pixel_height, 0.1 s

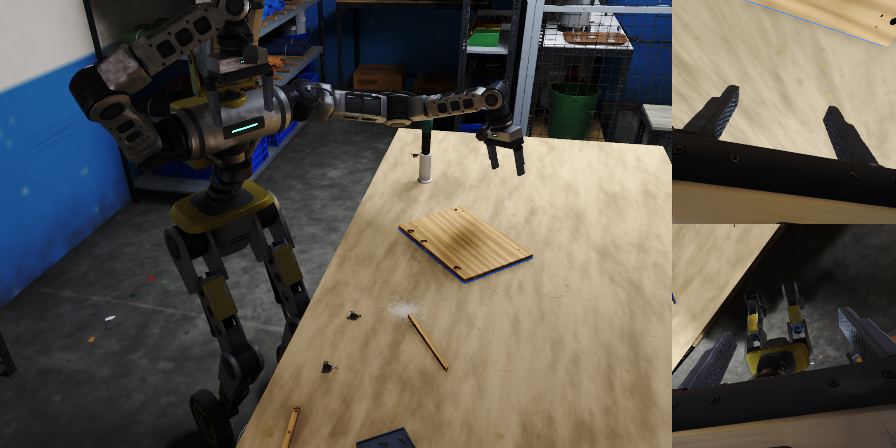R -199 397 1118, 0 100 0, -76 0 -65, 110. L 454 714 1484, 24 97 -9, -46 20 87, 91. Base. Camera 888, -2 51 86, 100 4 0

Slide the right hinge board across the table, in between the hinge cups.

R243111492 L509183138509500500495 B500500500
